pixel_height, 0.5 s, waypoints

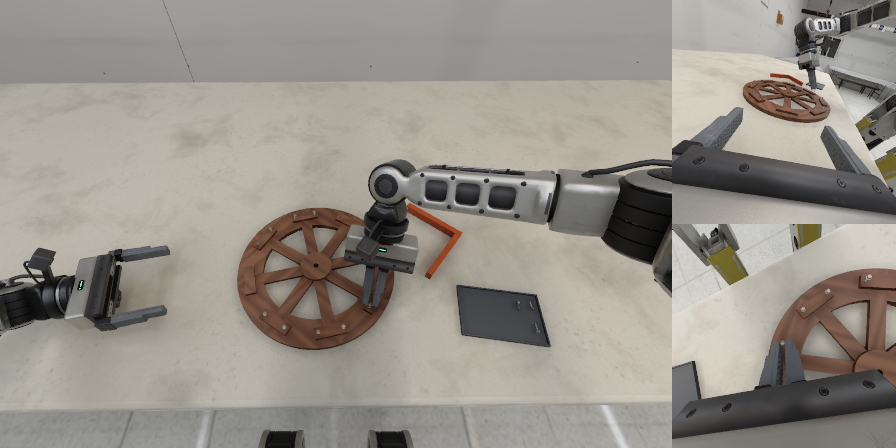R 62 501 217, -11 86 -49, -97 0 23, 6. L -308 480 241, 96 11 27, 27 0 -96, 109. Base. Head 0 53. Camera 545, 0 80 60, 100 0 0

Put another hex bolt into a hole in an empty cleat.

R371296042500500500494 L159278065 B500500500 E500500
